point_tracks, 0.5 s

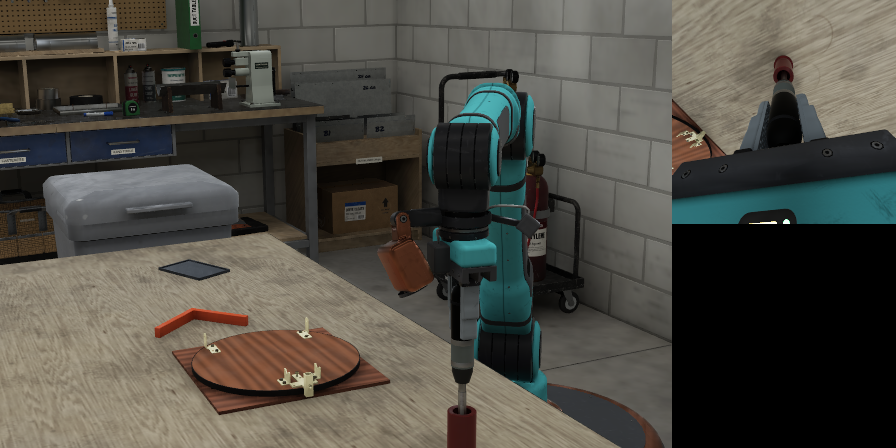R 166 132 1302, 2 97 22, 24 21 -95, 31. Camera 644, -2 -97 -23
0: (462.7, 235.1, 1.275)
1: (455.1, 318.2, 1.326)
2: (469.0, 330.2, 1.278)

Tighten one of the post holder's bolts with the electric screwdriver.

0: (451.2, 176.6, 1.272)
1: (445.4, 263.0, 1.319)
2: (456.2, 270.9, 1.280)
